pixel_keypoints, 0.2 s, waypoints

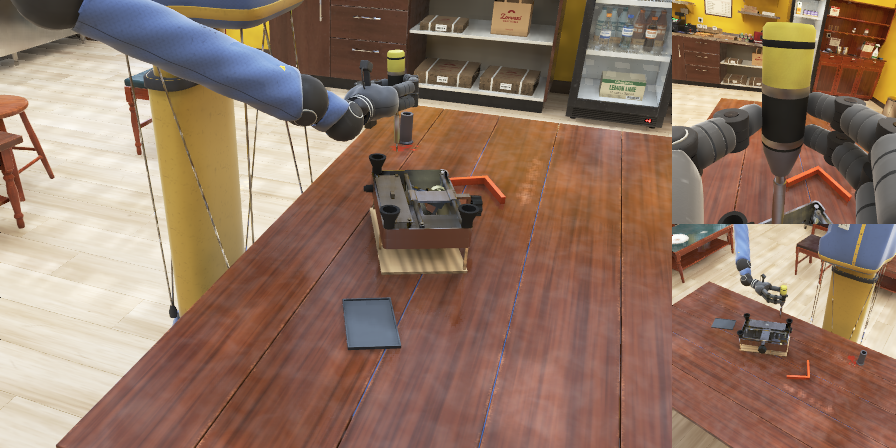R 128 -299 1411, 44 -41 80, 90 15 -41, 31, tips 0 -27 177, 15 26 177, -15 26 178. Base. Camera 757, 1 -87 -48

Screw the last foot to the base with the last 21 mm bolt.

R533321512547294507563297512t500521492i500484494m500483494 B500500500
